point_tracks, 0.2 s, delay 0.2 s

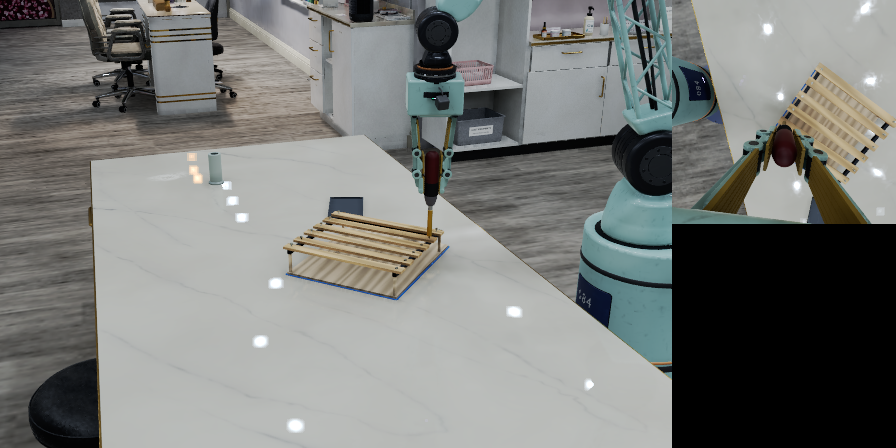R 215 -97 1768, 2 91 41, -100 0 3, 32. Base. Camera 786, -1 -93 -38
0: (432.0, 129.1, 1.720)
1: (441.6, 180.2, 1.768)
2: (418.7, 180.3, 1.769)
base: (0.000, 0.000, 0.000)

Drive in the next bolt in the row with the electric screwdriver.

0: (432.0, 131.4, 1.721)
1: (437.8, 182.4, 1.770)
2: (422.4, 182.4, 1.771)
